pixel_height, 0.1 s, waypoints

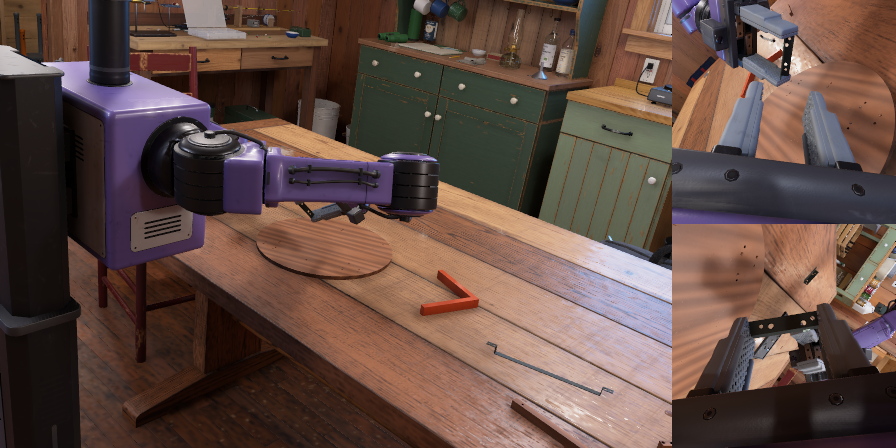R 4 523 1337, -80 52 31, -60 -71 -37, 55. L -68 516 1429, 62 13 -77, -57 76 -33, 36. Base. Camera 639, 5 38 92, 99 -12 0

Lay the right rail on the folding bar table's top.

R299199116519491503490 L278184123500500500500 B500500500
